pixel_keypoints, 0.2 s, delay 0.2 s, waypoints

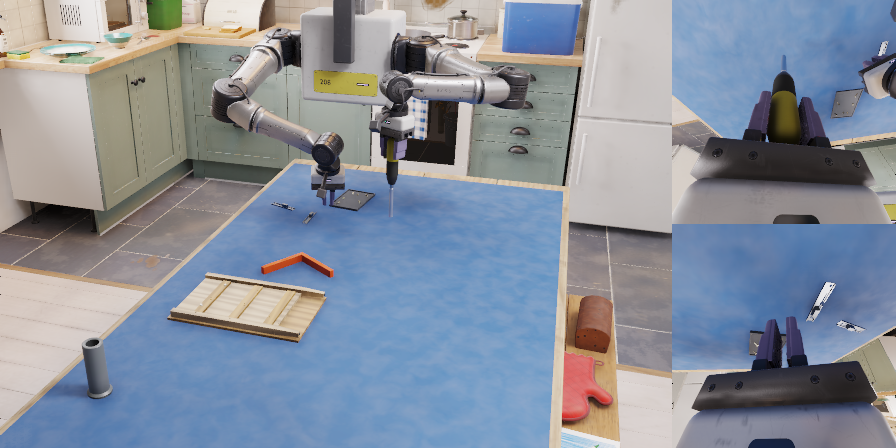R -23 -74 2114, 0 77 64, -100 1 -2, 10. L 149 -188 1909, -1 92 40, -72 -29 63, 32. Base. Camera 877, 0 -91 -41

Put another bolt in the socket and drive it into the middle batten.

R490410500497460500484461500 L557325500552390495558393505 B391499500
